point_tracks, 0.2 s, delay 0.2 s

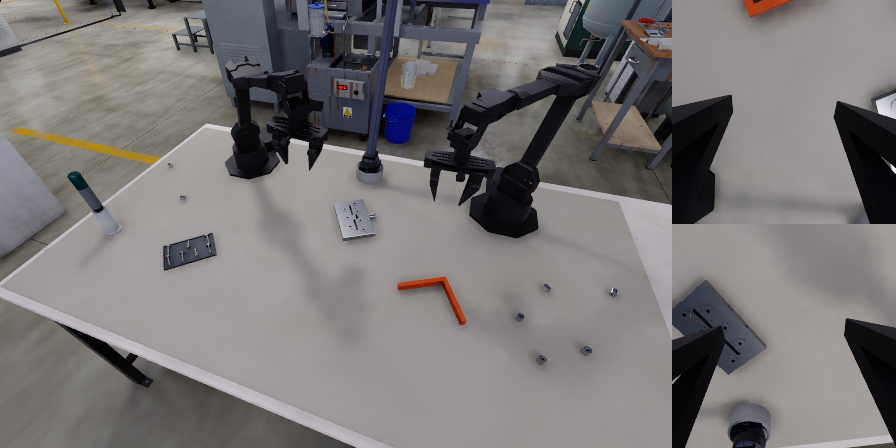R -97 -161 842, -2 70 71, -92 -29 26, 66. L 269 -63 775, -5 78 63, -96 -20 17, 56. Camera 738, -2 -71 -71
0: (294.8, 118.7, 0.756)
1: (312.7, 165.5, 0.830)
2: (283.4, 157.5, 0.853)
10: (461.9, 151.4, 0.699)
11: (430.8, 194.0, 0.781)
12: (463.1, 200.0, 0.768)

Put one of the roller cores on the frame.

0: (294.9, 118.7, 0.756)
1: (312.7, 165.5, 0.830)
2: (283.4, 157.5, 0.853)
10: (494.3, 171.8, 0.706)
11: (460.8, 215.6, 0.774)
12: (493.1, 219.8, 0.769)
